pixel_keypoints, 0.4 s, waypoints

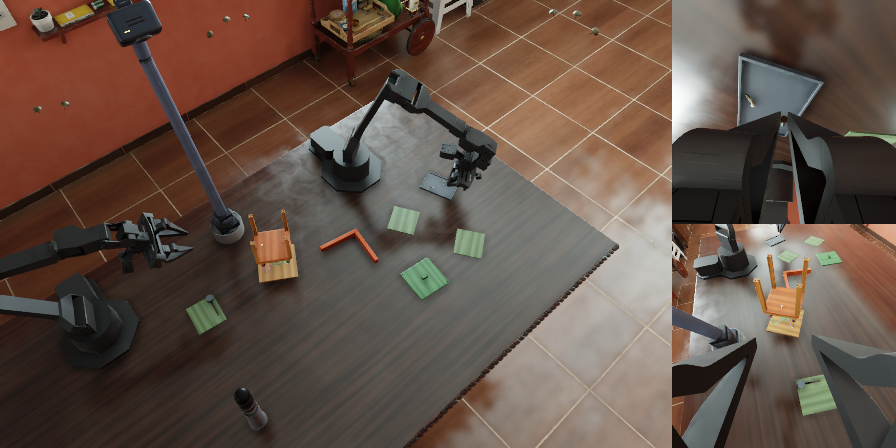R -385 46 1265, 71 9 70, 42 74 -53, 50. L 373 -135 1630, -40 42 81, -27 80 -54, 6. Camera 1317, -3 -57 -82

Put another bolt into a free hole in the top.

R304520500346512498354539502 L626433465603466468605461465
